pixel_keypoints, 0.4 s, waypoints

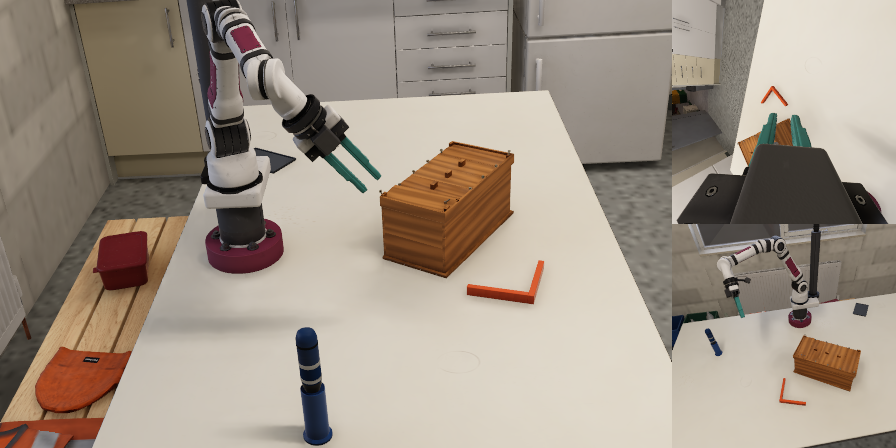R 51 -74 1406, 64 60 48, -72 68 13, 20. Camera 975, -8 -87 -49

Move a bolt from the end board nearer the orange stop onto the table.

R531382577579424583561440591
